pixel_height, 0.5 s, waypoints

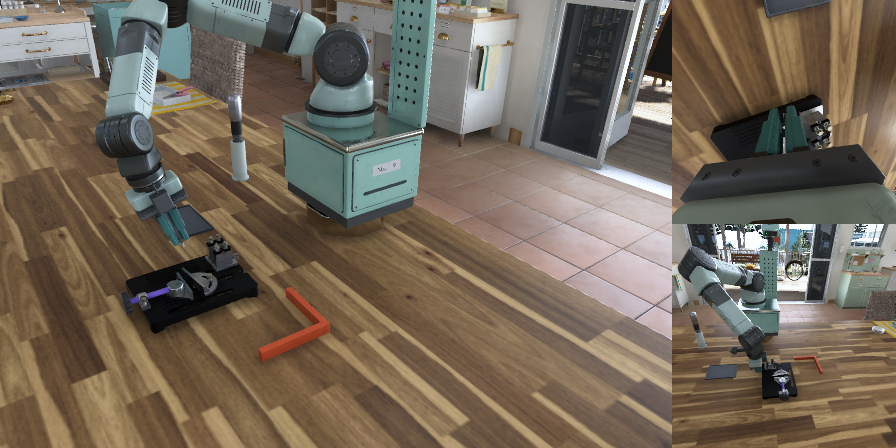R -310 535 940, 26 96 11, 81 -28 52, 11. Camera 613, 0 47 88, 100 -1 0

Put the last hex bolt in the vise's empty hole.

R139263086451503502489
